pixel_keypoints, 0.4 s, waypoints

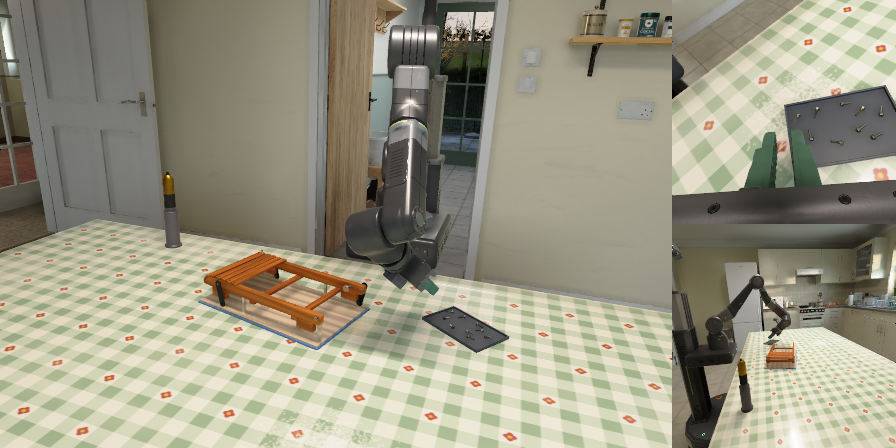R 192 129 998, 58 52 62, 49 38 -78, 13. Base. Camera 504, 3 -95 -31

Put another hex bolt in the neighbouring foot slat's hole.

R573591501599617500610627500 B500500500
